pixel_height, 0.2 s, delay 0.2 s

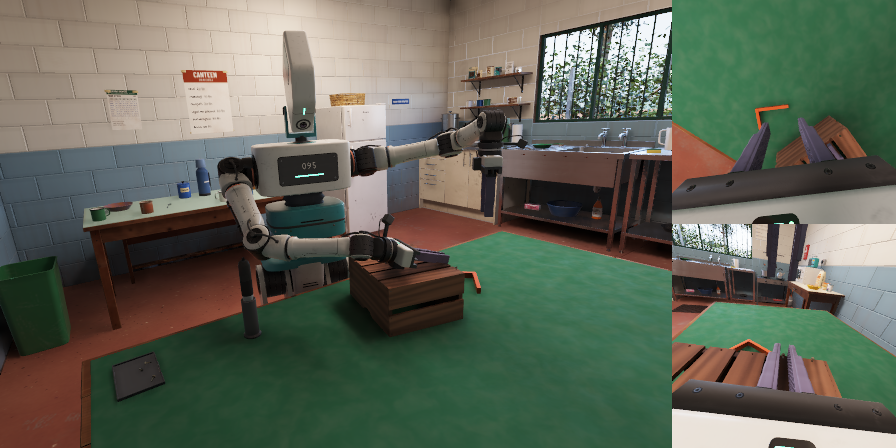R 285 400 1030, 91 28 30, 31 0 -95, 14. L 439 287 1113, 0 100 0, -20 0 -98, 53. Base. Camera 555, -1 26 96, 100 5 0

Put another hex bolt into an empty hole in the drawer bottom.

R440242212504503512501 L486209269
